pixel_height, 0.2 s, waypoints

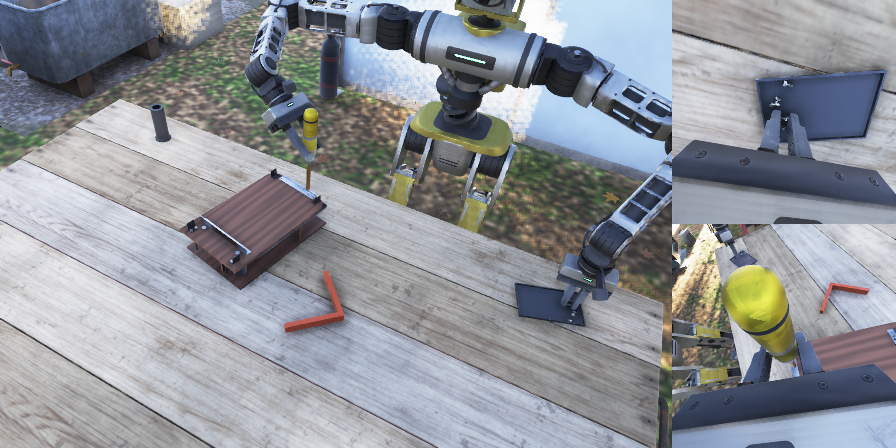R -22 697 968, 57 65 -50, -66 0 -75, 33. L 596 904 698, 0 100 0, -90 0 44, 12. Base. Camera 921, 4 70 71, 100 -6 0

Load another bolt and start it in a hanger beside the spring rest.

R309146225500500500490 L569301017500500500498 B500500500
